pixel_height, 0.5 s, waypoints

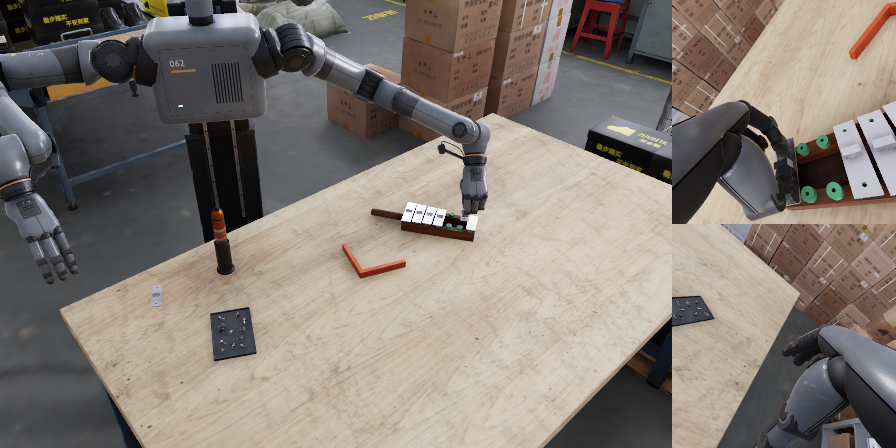R -573 732 890, 0 100 0, 63 0 -77, 96, tips 17 -13 122, 29 106 123, 6 107 125, -18 107 121. L 364 924 1308, 0 100 0, 0 0 100, 0, tips 18 -34 107, 24 -53 108, 6 -45 65, -13 -42 58. Base. Camera 991, 0 59 81, 100 1 0

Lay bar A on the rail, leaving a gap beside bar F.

R056255259t500500500i500500500m500500500r500500500 L461219044500502500500t501497499i500503499m500501502r500500501 B500500500
